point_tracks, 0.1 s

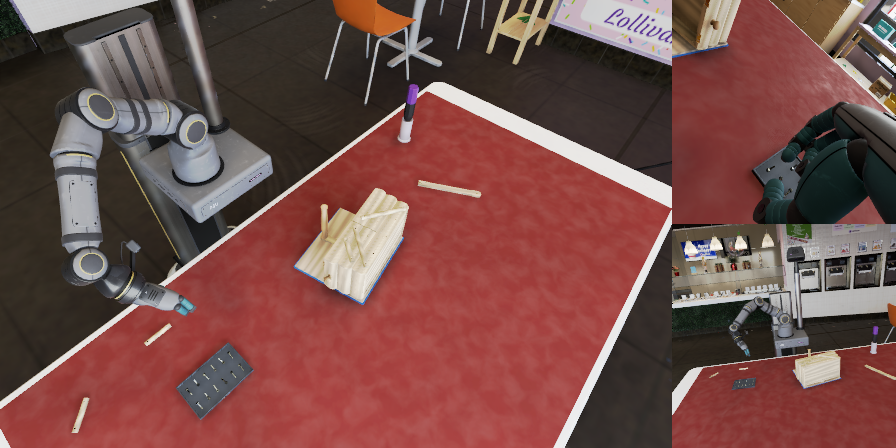R -339 181 871, 10 43 89, 92 30 -25, 10, tips 15 23 90, 15 56 92, 5 36 62. Base. Camera 946, 1 -61 -79
0: (153.6, 289.7, 0.763)
1: (176.0, 302.7, 0.875)
2: (187.3, 307.5, 0.867)
3: (0.015, 0.023, 0.090)
4: (0.015, 0.056, 0.092)
5: (0.005, 0.036, 0.062)
base: (0.000, 0.000, 0.000)

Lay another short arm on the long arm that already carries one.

0: (126.6, 300.5, 0.778)
1: (152.1, 313.3, 0.888)
2: (161.7, 319.8, 0.879)
3: (0.015, 0.023, 0.091)
5: (0.005, 0.037, 0.062)
